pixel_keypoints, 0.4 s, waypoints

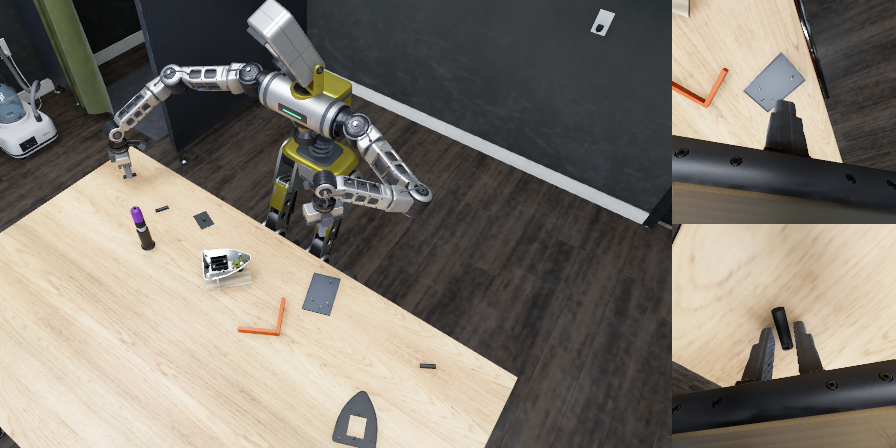R -811 -201 1994, -5 65 76, 38 72 -58, 23. L -43 24 1560, -6 64 77, 94 -22 26, 0. Base. Camera 2222, 5 -64 -76

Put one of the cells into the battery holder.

R286390504294420504295430504 L487471500489509501481512499 B500500500
